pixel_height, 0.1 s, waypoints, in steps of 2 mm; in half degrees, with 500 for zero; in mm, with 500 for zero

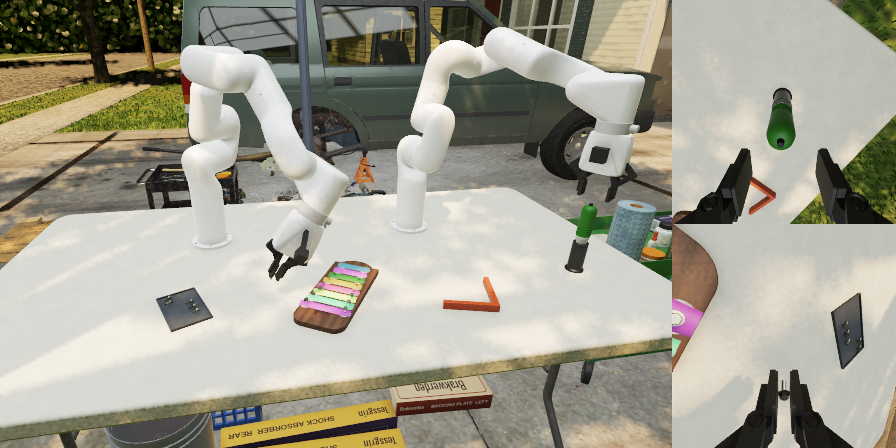R -142 518 883, -52 83 -21, -82 -56 -15, 11. L 674 361 1015, 0 100 0, 64 0 -77, 60. Camera 1360, 0 41 91, 100 0 0

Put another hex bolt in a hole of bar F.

R295268421519481496489 L595189500
